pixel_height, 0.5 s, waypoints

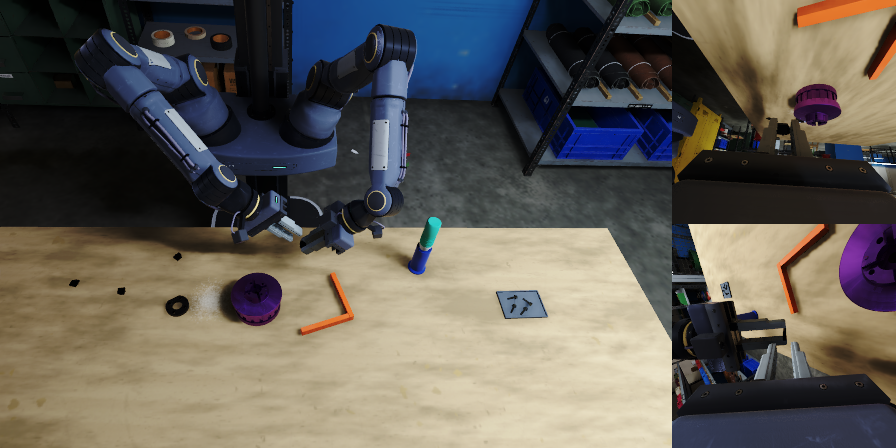R -34 829 647, 70 71 4, -71 71 -5, 20. L 3 854 634, -71 71 -4, 6 0 -100, 18. Base. Camera 987, 6 77 63, 100 -8 0

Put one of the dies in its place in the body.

R297236144503507504493 L306244133500500500496
